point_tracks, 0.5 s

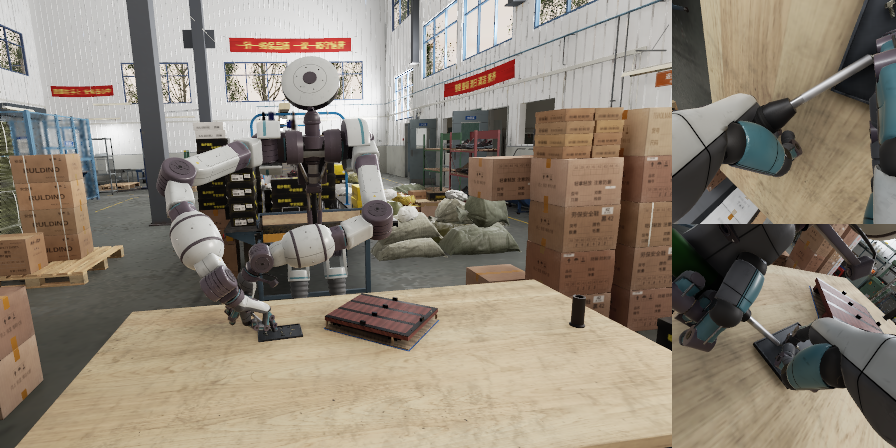R -261 372 1372, 4 98 20, 79 -15 60, 0, tips 44 95 117, 40 137 149, 8 50 80. L -391 330 1450, -64 65 -41, 7 -48 -88, 0, tips 47 -76 128, 30 -49 82, 8 -49 81. Base. Camera 630, -3 -98 -19
0: (252.6, 302.1, 1.348)
1: (252.6, 337.6, 1.366)
2: (258.1, 335.7, 1.378)
3: (0.044, 0.095, 0.117)
4: (0.040, 0.137, 0.149)
5: (0.008, 0.050, 0.080)
10: (247.0, 293.3, 1.499)
11: (221.5, 317.5, 1.442)
12: (222.4, 319.1, 1.459)
13: (0.047, -0.076, 0.128)
14: (0.030, -0.049, 0.082)
15: (0.008, -0.049, 0.081)
base: (0.000, 0.000, 0.000)

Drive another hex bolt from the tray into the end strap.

0: (252.7, 302.1, 1.349)
1: (252.6, 337.6, 1.366)
2: (258.1, 335.8, 1.378)
4: (0.040, 0.135, 0.150)
10: (247.7, 292.8, 1.497)
11: (222.2, 317.1, 1.440)
12: (223.2, 318.8, 1.457)
13: (0.046, -0.080, 0.126)
14: (0.031, -0.057, 0.071)
15: (0.008, -0.057, 0.074)
